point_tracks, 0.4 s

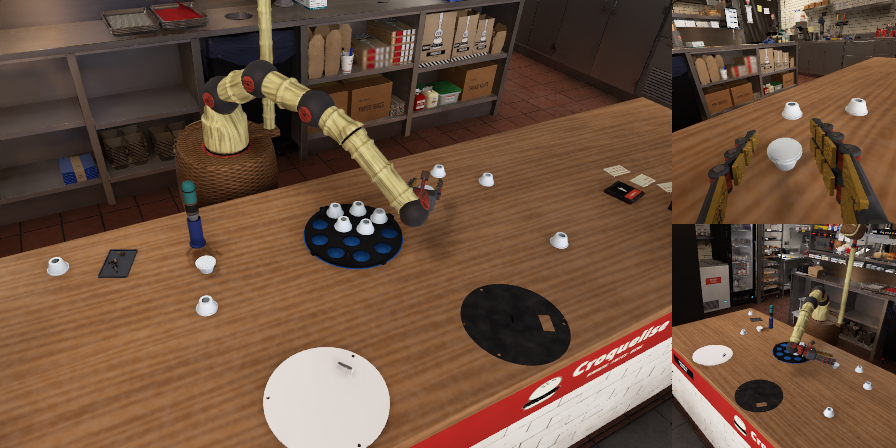R 298 -132 1692, 28 -36 89, 95 21 -22, 68. Base. Camera 988, 3 -79 -61
0: (420.5, 194.5, 1.585)
1: (412.1, 180.6, 1.701)
2: (438.5, 185.7, 1.682)
base: (0.000, 0.000, 0.000)

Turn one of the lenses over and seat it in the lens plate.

0: (420.1, 195.1, 1.589)
1: (411.9, 181.2, 1.705)
2: (438.2, 186.3, 1.686)
